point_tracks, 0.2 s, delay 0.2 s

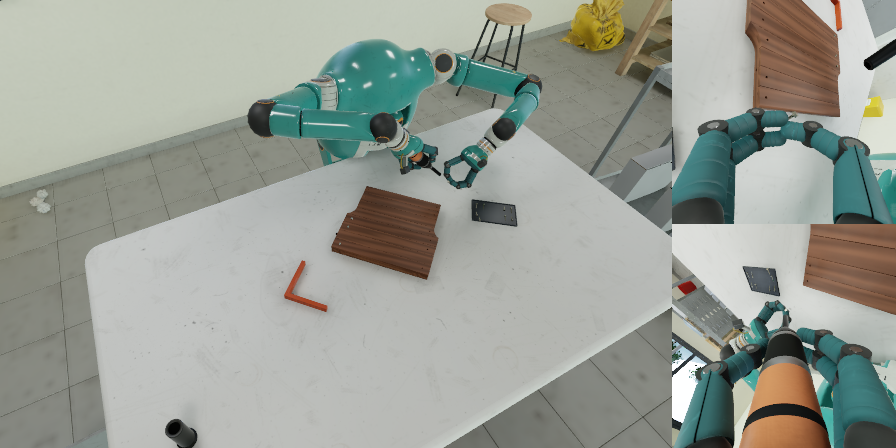R 257 -184 1194, 60 23 76, -80 15 58, 26, tips 0 -22 145, 12 21 146, -12 20 146. L 373 -135 1358, -65 69 31, -76 -62 -22, 0, tips 0 5 128, 12 -4 130, -12 -4 129. Base. Camera 1065, -1 -64 -77
0: (403.7, 144.2, 1.102)
1: (430.6, 157.9, 1.181)
2: (416.1, 161.7, 1.207)
3: (0.000, -0.022, 0.145)
4: (0.012, 0.021, 0.146)
5: (-0.012, 0.020, 0.146)
10: (475.1, 155.4, 1.321)
11: (445.5, 180.4, 1.356)
12: (449.7, 184.2, 1.361)
13: (0.000, 0.005, 0.128)
14: (0.012, -0.004, 0.130)
15: (-0.012, -0.004, 0.129)
base: (0.000, 0.000, 0.000)

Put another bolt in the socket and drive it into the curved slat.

0: (412.1, 150.5, 1.146)
1: (434.9, 162.8, 1.230)
2: (426.1, 167.7, 1.244)
3: (0.000, -0.006, 0.139)
4: (0.012, 0.008, 0.142)
5: (-0.012, 0.009, 0.142)
10: (475.1, 155.4, 1.322)
11: (445.6, 180.3, 1.356)
12: (449.7, 184.2, 1.361)
13: (0.000, 0.004, 0.127)
14: (0.012, -0.003, 0.129)
15: (-0.012, -0.003, 0.129)
